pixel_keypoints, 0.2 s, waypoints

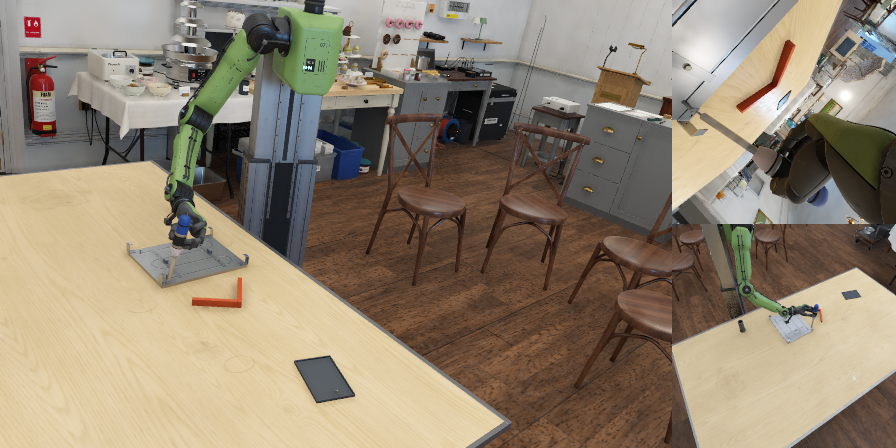R -421 42 1603, -22 37 -90, 91 42 -5, 26, tips 17 28 124, 24 69 125, 6 69 124, -10 43 56. Base. Camera 1657, 15 -90 -40

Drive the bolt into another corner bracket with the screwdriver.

R363496499338516499349524499t501526490i498486496m499488496r500500500 B500500501
